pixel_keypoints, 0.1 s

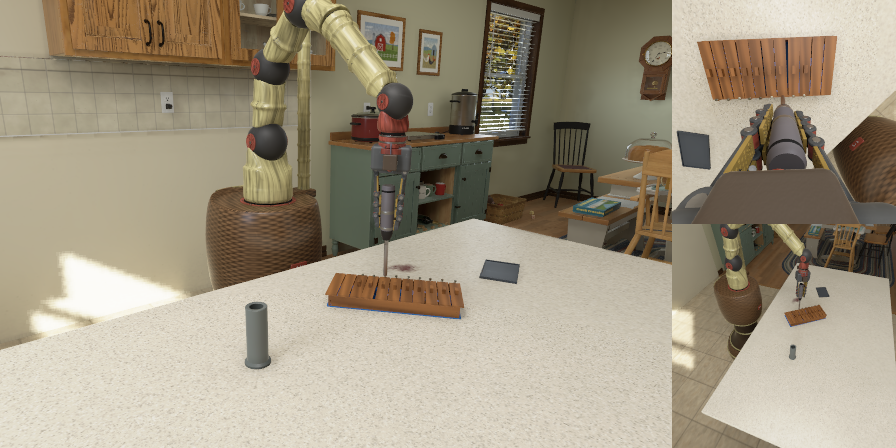R 125 -12 1142, -3 96 29, -98 -8 16, 32. Base. Camera 474, 2 -96 -27

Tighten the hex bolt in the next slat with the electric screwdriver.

R553419500555492503547491498
